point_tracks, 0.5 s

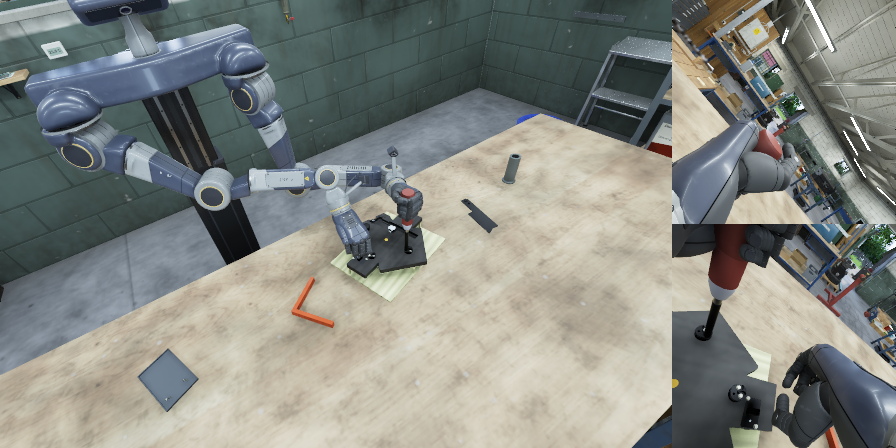R 71 79 946, 12 72 69, 51 55 -66, 1, tips 17 35 106, 18 59 107, 7 44 74, -10 40 66, -21 39 60. L 156 -35 823, -54 51 -68, -83 -20 51, 0, tips 36 -63 103, 20 -35 71, 5 -34 70, -9 -31 65, -22 -30 62. Base. Camera 829, -12 -72 -68
0: (356.0, 220.3, 0.863)
1: (357.0, 247.8, 0.953)
2: (361.1, 252.2, 0.939)
3: (0.017, 0.035, 0.106)
4: (0.018, 0.059, 0.107)
5: (0.007, 0.044, 0.074)
6: (-0.010, 0.040, 0.066)
7: (-0.021, 0.039, 0.060)
10: (413.6, 188.8, 0.904)
11: (392.5, 208.5, 0.828)
12: (399.8, 209.9, 0.818)
13: (0.036, -0.063, 0.103)
14: (0.020, -0.035, 0.071)
15: (0.005, -0.034, 0.070)
16: (-0.009, -0.031, 0.065)
17: (-0.022, -0.030, 0.062)
base: (0.000, 0.000, 0.000)

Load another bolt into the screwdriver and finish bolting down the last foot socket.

0: (356.0, 220.3, 0.863)
1: (357.0, 247.7, 0.953)
2: (361.1, 252.2, 0.938)
10: (413.5, 188.8, 0.904)
11: (392.3, 208.5, 0.828)
12: (399.8, 210.0, 0.818)
13: (0.034, -0.065, 0.101)
14: (0.021, -0.044, 0.056)
15: (0.006, -0.047, 0.059)
16: (-0.011, -0.044, 0.055)
17: (-0.022, -0.039, 0.047)
